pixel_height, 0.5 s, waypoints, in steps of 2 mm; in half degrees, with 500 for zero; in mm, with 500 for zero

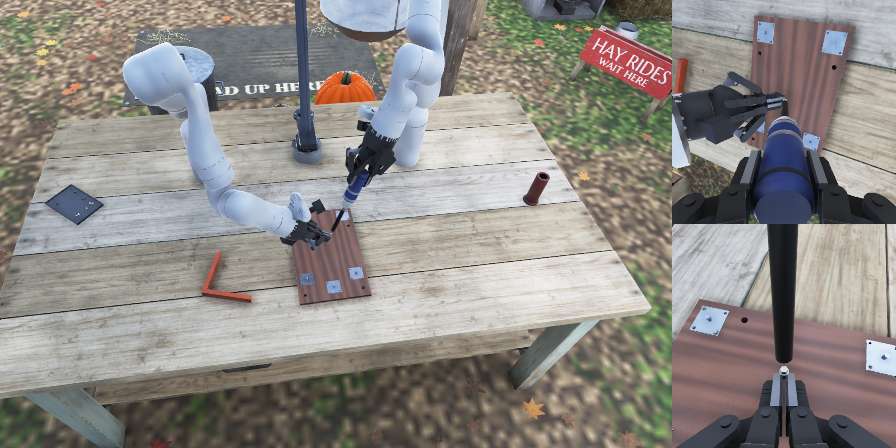R -2 1013 770, 65 71 28, 40 0 -92, 2. L 88 823 812, -33 93 -16, 88 37 29, 34. Camera 1844, 3 78 63, 100 -3 0

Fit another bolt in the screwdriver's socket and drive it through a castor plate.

R322234416500500500498 L357179506500500500466
